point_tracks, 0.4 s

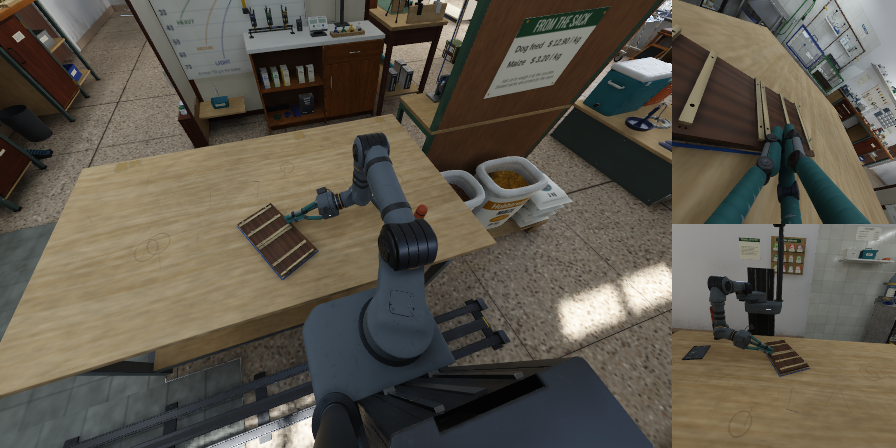R -189 -21 894, -94 31 15, -29 -49 -82, 4. Base. Camera 783, 0 -56 -83
0: (315.5, 208.2, 0.876)
1: (289.0, 219.2, 0.904)
2: (286.2, 216.1, 0.884)
base: (0.000, 0.000, 0.000)

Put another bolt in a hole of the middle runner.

0: (312.5, 212.4, 0.872)
1: (285.7, 223.1, 0.898)
2: (283.3, 220.5, 0.881)
